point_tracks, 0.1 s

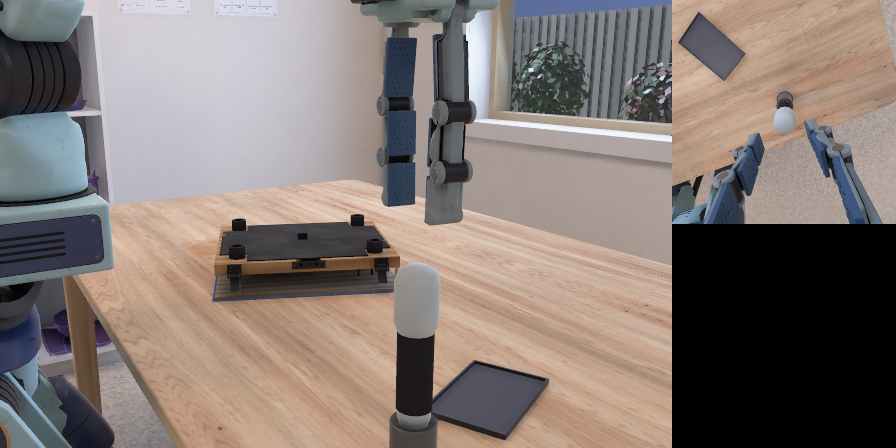R 63 -29 489, 0 97 24, 39 22 -90, 54. Base. Camera 375, -1 -97 -24
0: (423.9, 15.4, 0.460)
1: (395.8, 176.5, 0.522)
2: (446.1, 193.6, 0.456)
base: (0.000, 0.000, 0.000)

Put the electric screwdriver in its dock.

0: (424.5, 1.8, 0.457)
1: (395.9, 165.2, 0.520)
2: (446.5, 180.9, 0.454)
